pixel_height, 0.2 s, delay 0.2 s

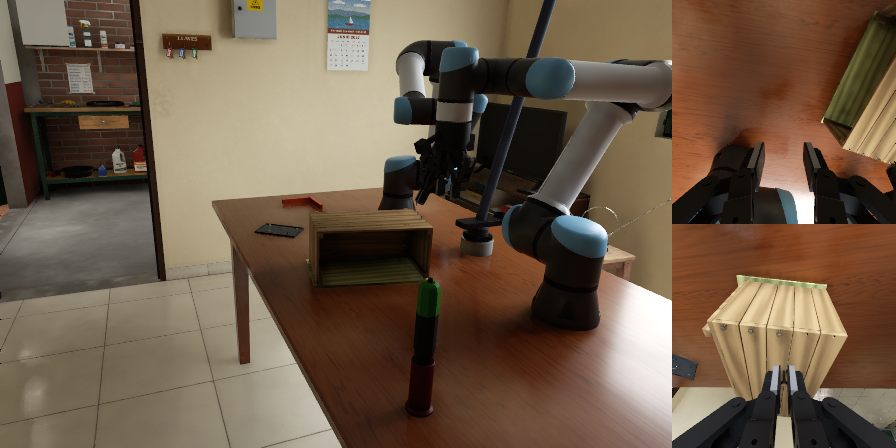R 245 333 1279, -40 91 -4, 25 7 -96, 6. L 258 259 1065, 1 100 0, -50 0 87, 39. Camera 561, 1 31 95, 100 -2 0

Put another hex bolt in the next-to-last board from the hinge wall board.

R433206200491509506501 L447186301500500500500
